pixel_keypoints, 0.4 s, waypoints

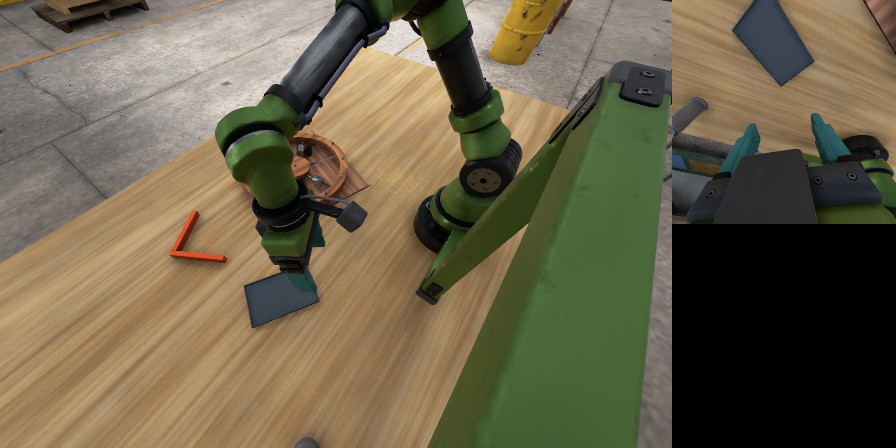R -40 64 398, 17 63 76, 12 -78 62, 74. Camera 534, 0 -55 -83

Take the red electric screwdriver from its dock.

R447507428474623429469543451
